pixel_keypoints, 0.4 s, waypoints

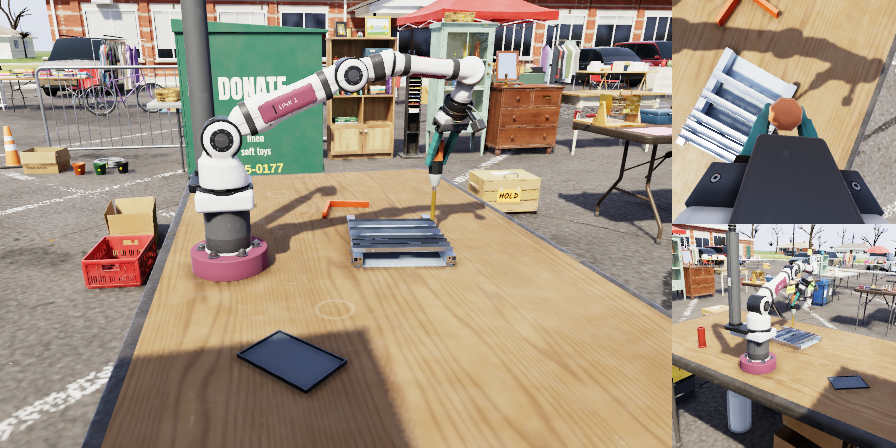R 258 -163 1286, -19 74 65, 90 -14 41, 34. Camera 455, 0 -95 -32

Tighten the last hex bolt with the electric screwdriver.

R614348502595408507602407497
